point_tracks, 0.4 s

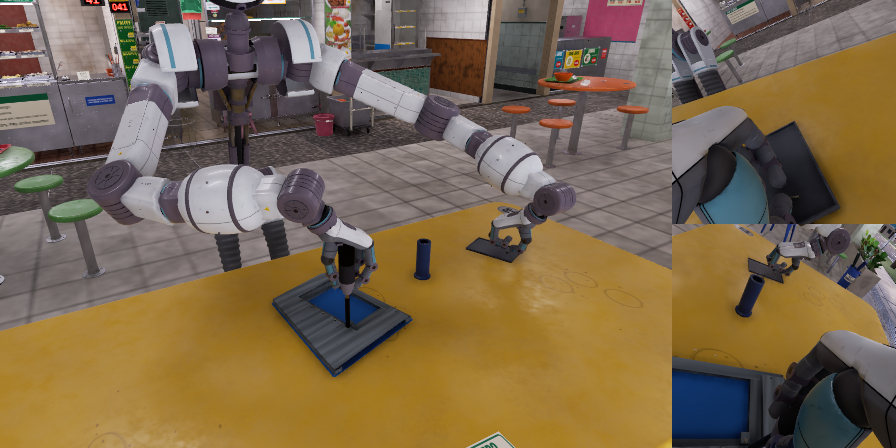R 26 125 1048, -4 91 41, 94 -11 32, 20, tips 21 32 152, 33 67 153, 10 78 154. L 531 82 1428, 9 86 51, 77 27 -59, 0, tips 24 -43 133, 27 -73 135, 9 -55 93. Base. Camera 1458, -3 -91 -42
0: (349.0, 230.5, 0.999)
1: (338.0, 279.4, 1.042)
2: (354.6, 276.9, 1.055)
3: (0.021, 0.032, 0.152)
4: (0.033, 0.067, 0.153)
5: (0.010, 0.078, 0.154)
10: (510.3, 216.2, 1.367)
11: (509.7, 250.6, 1.422)
12: (503.2, 248.6, 1.434)
13: (0.024, -0.043, 0.133)
14: (0.027, -0.073, 0.135)
15: (0.009, -0.055, 0.093)
base: (0.000, 0.000, 0.000)

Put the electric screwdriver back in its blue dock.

0: (348.9, 229.8, 0.998)
1: (341.2, 278.4, 1.044)
2: (351.4, 276.8, 1.052)
3: (0.023, 0.061, 0.143)
4: (0.031, 0.058, 0.149)
5: (0.008, 0.059, 0.145)
10: (510.5, 217.9, 1.372)
11: (509.8, 252.1, 1.427)
12: (503.3, 250.1, 1.439)
